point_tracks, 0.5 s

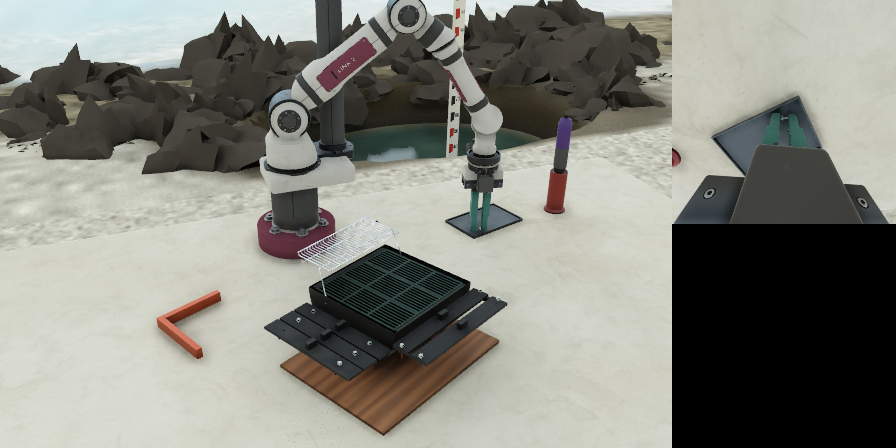R 316 2 1587, 3 88 47, -100 3 0, 11. Camera 773, -3 -88 -47
0: (481.4, 174.4, 1.530)
1: (484.7, 223.7, 1.587)
2: (470.6, 224.2, 1.587)

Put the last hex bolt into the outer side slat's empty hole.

0: (481.4, 170.7, 1.526)
1: (483.9, 220.0, 1.584)
2: (471.5, 220.9, 1.582)
